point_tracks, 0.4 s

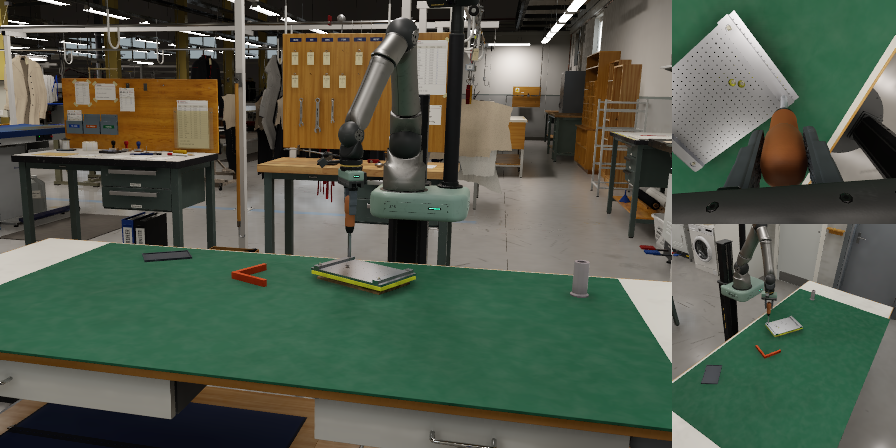R 43 -42 1984, -1 98 19, -28 -19 94, 35. Base. Camera 532, 1 -98 -20
0: (349.8, 168.8, 1.961)
1: (352.2, 210.3, 1.958)
2: (346.7, 207.3, 2.009)
base: (0.000, 0.000, 0.000)

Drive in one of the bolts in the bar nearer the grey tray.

0: (350.0, 170.2, 1.961)
1: (350.6, 210.8, 1.975)
2: (348.5, 209.6, 1.994)
